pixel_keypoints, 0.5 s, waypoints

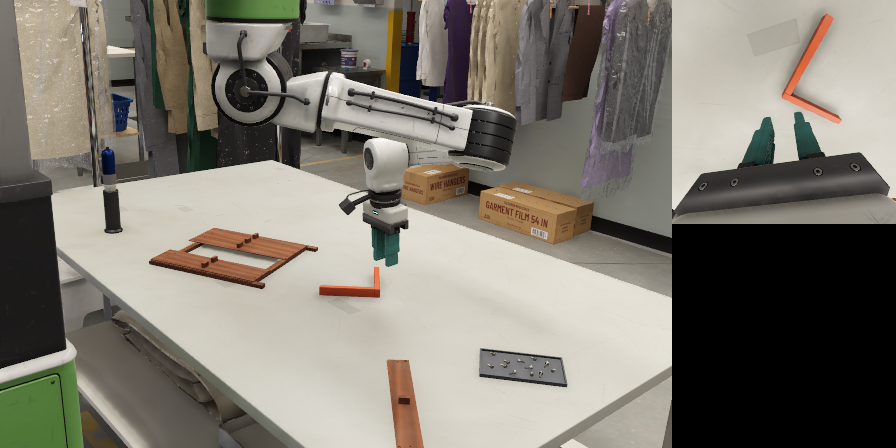R 106 70 1540, 4 93 37, -57 -28 77, 30. Base. Camera 644, 3 -95 -32

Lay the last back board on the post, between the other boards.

R594508397601602394587588401
